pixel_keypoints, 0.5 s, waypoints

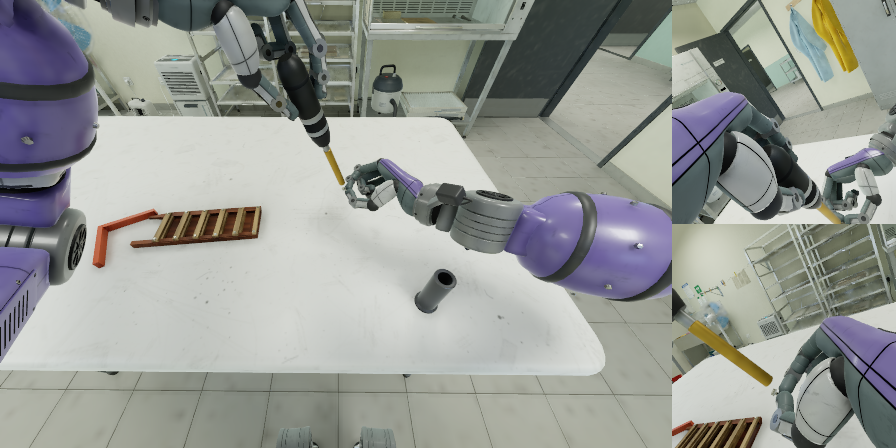R 16 -59 413, -90 22 39, -1 -87 49, 0, tips 18 38 107, 19 51 108, 7 43 69, -10 41 62. L -37 -148 255, 39 44 81, -73 69 -2, 22, tips 15 -25 124, 24 -62 125, 7 -61 126, -10 -43 56. Base. Head 0 50. Camera 1237, 0 -64 -77

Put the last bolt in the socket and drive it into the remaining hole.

R574424495506450496506437495t500500500i500497498m500500500r500500499 L381107496459317498475293497t502478493i498508498m499512494r500500500 B500500500
